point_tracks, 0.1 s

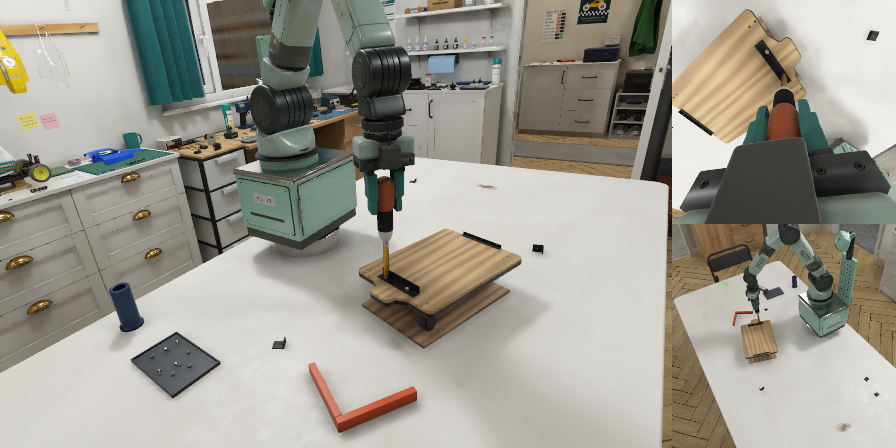R 87 -35 729, 8 91 41, -98 15 -15, 34. Camera 517, -8 -91 -41
0: (381.7, 136.8, 0.679)
1: (398.1, 201.4, 0.733)
2: (369.0, 205.7, 0.724)

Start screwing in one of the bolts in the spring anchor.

0: (382.0, 133.5, 0.676)
1: (389.5, 200.0, 0.727)
2: (378.4, 201.5, 0.724)
